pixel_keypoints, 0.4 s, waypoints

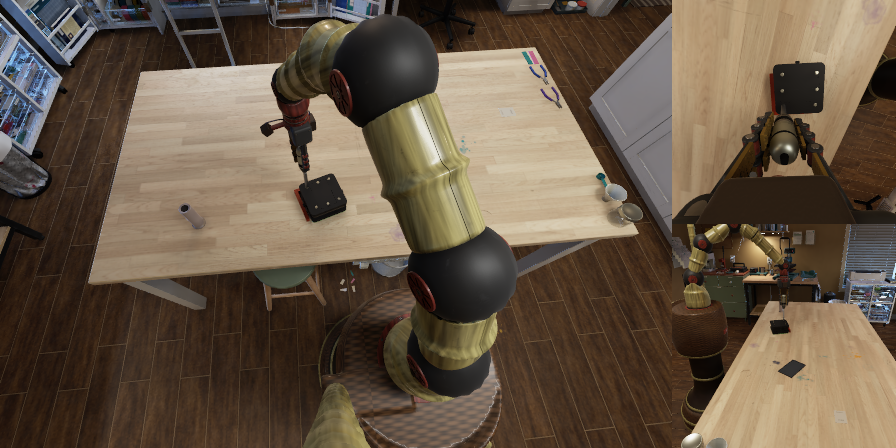R -100 -193 920, 0 42 91, 39 83 -39, 32. Base. Camera 979, 0 -42 -91

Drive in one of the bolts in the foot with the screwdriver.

R463369511465405503468412516
